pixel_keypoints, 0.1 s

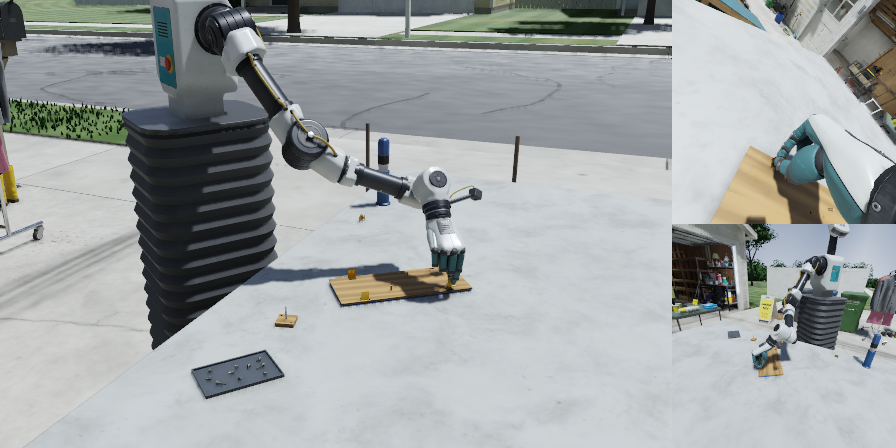R 264 124 1516, 4 95 31, 18 30 -94, 0, tips 16 41 123, 17 52 124, 6 45 63, -10 43 56, -22 42 51. Base. Camera 692, -1 -94 -35

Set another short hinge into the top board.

R615507502613579501616584501t501507498i501493497m500500500r500500500l501499500 B500500500
